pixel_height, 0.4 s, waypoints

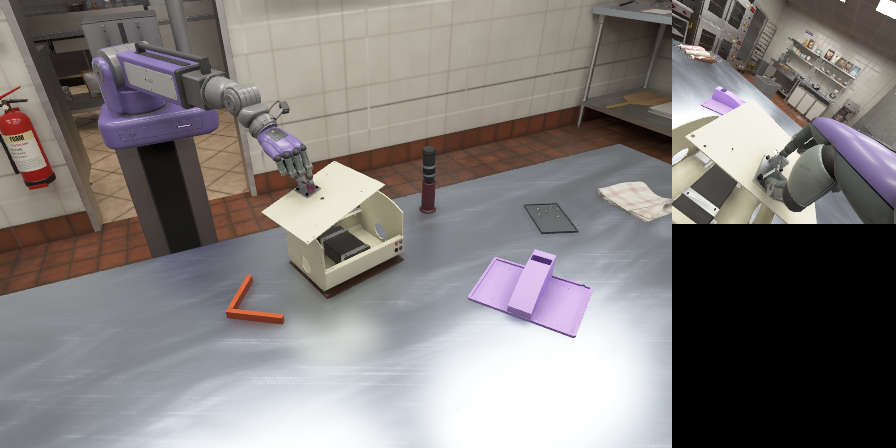R -103 468 931, 25 96 -12, 60 -25 -76, 11, tips 18 26 123, 18 72 123, 7 33 70, -8 28 64, -17 31 56. Base. Camera 711, -3 53 84, 100 6 0

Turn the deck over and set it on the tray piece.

R322170244501511497489t502531488i502468490m500500500r500500499l500500501
